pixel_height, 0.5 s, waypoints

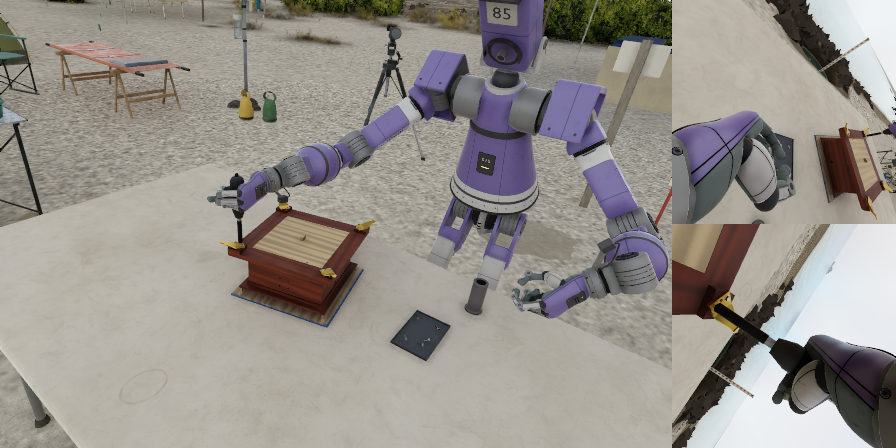R -265 491 953, -99 11 -2, 3 7 -100, 0, tips 12 50 118, 20 32 117, 7 41 73, -10 38 70. L 434 561 773, -64 28 72, 52 -53 67, 3, tips 18 -34 106, 18 -60 108, 6 -43 74, -10 -40 66. Base. Camera 763, 4 49 87, 100 -7 0

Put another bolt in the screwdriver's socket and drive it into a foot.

R210201267501500501500t517519489i502492495m500500497r500501495 L513285202500500500500t500500500i499499501m500500500r500500500 B500500500
